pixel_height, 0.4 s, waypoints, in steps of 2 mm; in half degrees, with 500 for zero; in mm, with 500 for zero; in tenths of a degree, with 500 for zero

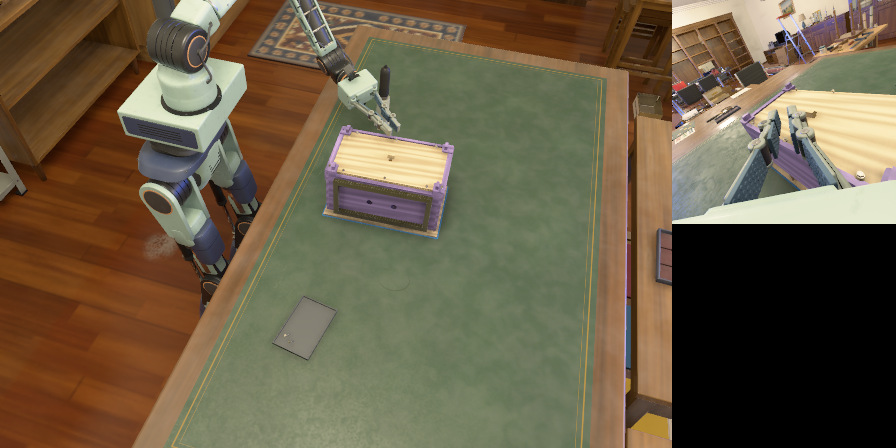R 138 1037 1190, 56 16 -81, -83 10 -55, 13. Base. Camera 2000, 0 77 64, 100 1 0

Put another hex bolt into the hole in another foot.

R379130497529534474487 B500500500
